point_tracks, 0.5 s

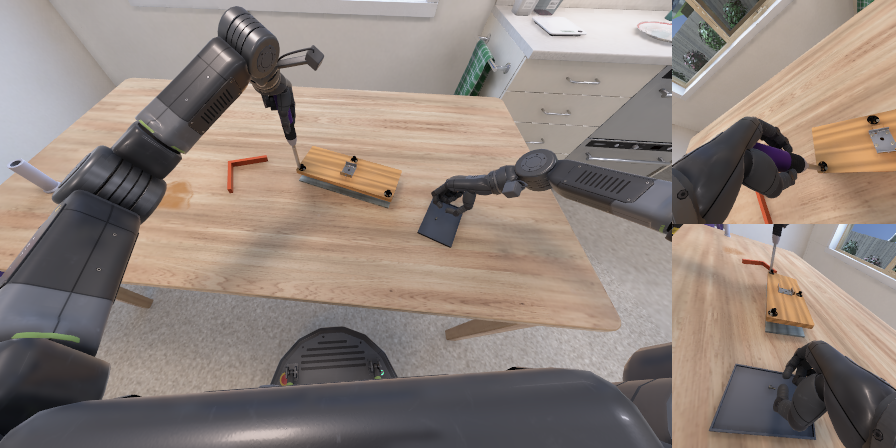R 305 -39 649, -24 68 69, -71 -61 36, 2, tips 18 35 106, 18 59 108, 6 44 74, -10 40 66, -21 39 60. L -123 -259 581, 1 58 81, 2 81 -58, 22, tips 15 -26 124, 24 -63 125, 6 -65 124, -11 -43 56, -22 -42 51. Base. Head -3 53. Camera 561, 0 -54 -84
0: (468.4, 174.7, 0.566)
1: (444.7, 211.7, 0.645)
2: (438.1, 207.3, 0.653)
3: (0.018, 0.035, 0.106)
4: (0.018, 0.059, 0.108)
5: (0.006, 0.044, 0.074)
6: (-0.010, 0.040, 0.066)
7: (-0.021, 0.039, 0.060)
10: (276.9, 69.3, 0.483)
11: (286.3, 127.0, 0.569)
12: (287.9, 117.8, 0.593)
13: (0.015, -0.026, 0.124)
14: (0.024, -0.063, 0.125)
15: (0.006, -0.065, 0.124)
16: (-0.011, -0.043, 0.056)
17: (-0.022, -0.042, 0.051)
base: (0.000, 0.000, 0.000)
head: (-0.059, 0.922)

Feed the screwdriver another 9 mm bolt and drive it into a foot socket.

0: (468.4, 174.7, 0.566)
1: (444.7, 211.7, 0.645)
2: (438.1, 207.3, 0.652)
7: (-0.021, 0.039, 0.059)
10: (278.1, 75.8, 0.493)
11: (287.4, 129.9, 0.582)
12: (288.4, 123.9, 0.599)
13: (0.018, -0.057, 0.112)
14: (0.021, -0.048, 0.120)
15: (0.006, -0.052, 0.119)
16: (-0.010, -0.042, 0.056)
